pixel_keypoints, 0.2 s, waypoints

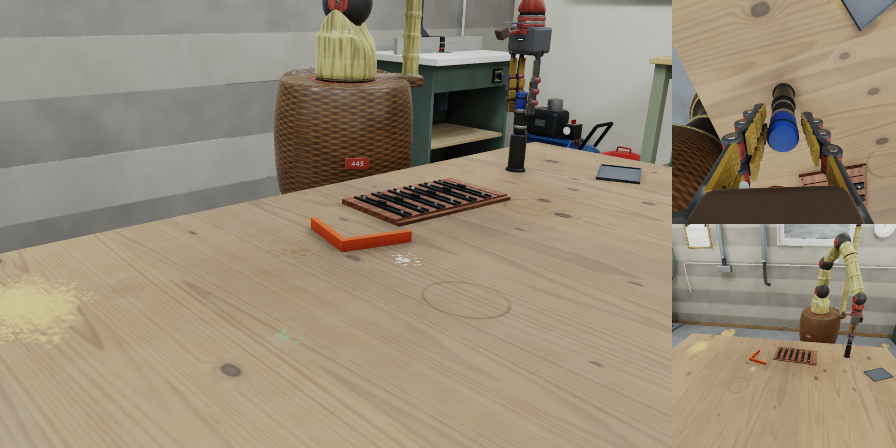R 445 -284 1586, -2 95 32, 45 29 -84, 42. Base. Camera 389, 2 -95 -32

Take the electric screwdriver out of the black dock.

R689250502674323502692329502
